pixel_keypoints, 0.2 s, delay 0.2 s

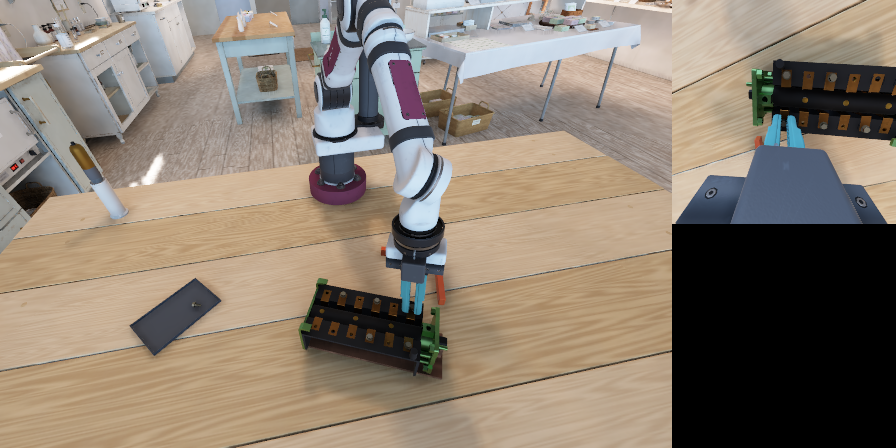R 128 136 514, 10 80 59, -95 -10 30, 8. Camera 539, -4 -75 -66

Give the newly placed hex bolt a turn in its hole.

R586549476583621502569620492
